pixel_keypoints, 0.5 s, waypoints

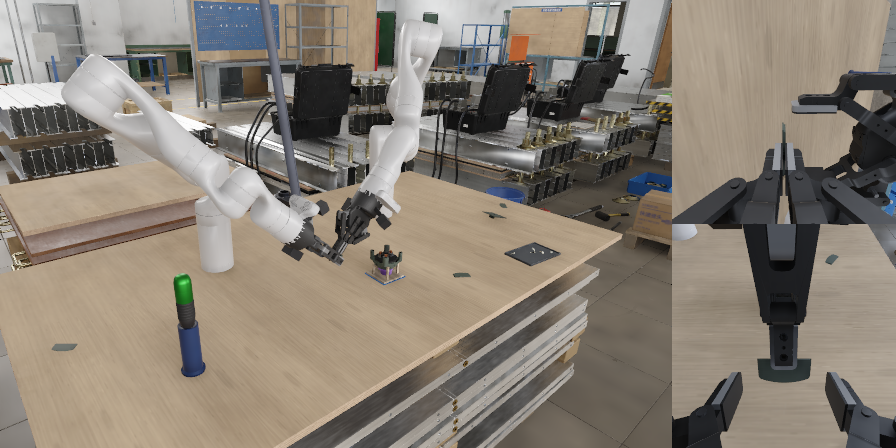R -21 73 1163, 56 44 70, 64 31 -71, 72. L 12 53 1184, -53 84 -12, -56 -45 -70, 2. Camera 645, 1 -92 -38

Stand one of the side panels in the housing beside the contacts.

R432504467455534463473547474 L535453504513516516517518512
